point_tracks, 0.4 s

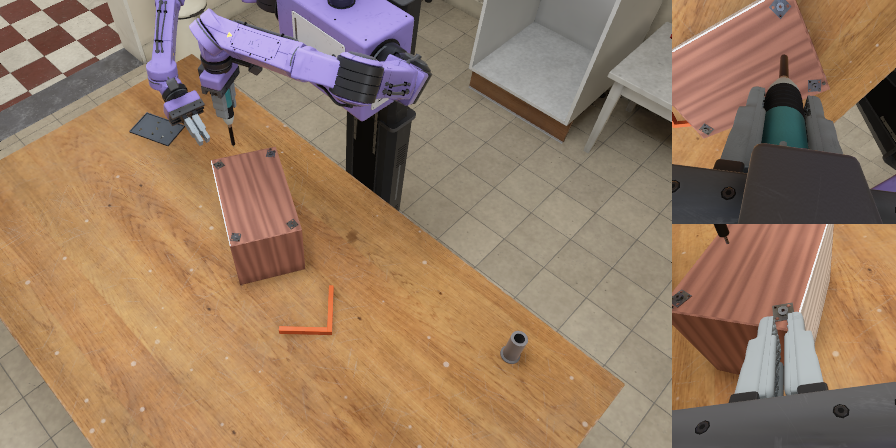R -352 -226 1564, 54 84 -11, -80 47 -38, 9. L -261 -277 1407, -1 59 80, 34 -75 56, 31. Base. Camera 2122, 0 -59 -81
0: (178.6, 100.2, 1.577)
1: (206.6, 135.0, 1.570)
2: (196.8, 139.5, 1.559)
10: (217.4, 65.6, 1.311)
11: (229.8, 99.5, 1.421)
12: (220.2, 113.4, 1.393)
base: (0.000, 0.000, 0.000)

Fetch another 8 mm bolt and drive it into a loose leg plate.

0: (165.3, 87.7, 1.637)
1: (190.8, 125.1, 1.665)
2: (181.5, 129.4, 1.653)
10: (250.6, 74.0, 1.365)
11: (257.9, 109.8, 1.468)
12: (254.4, 115.1, 1.457)
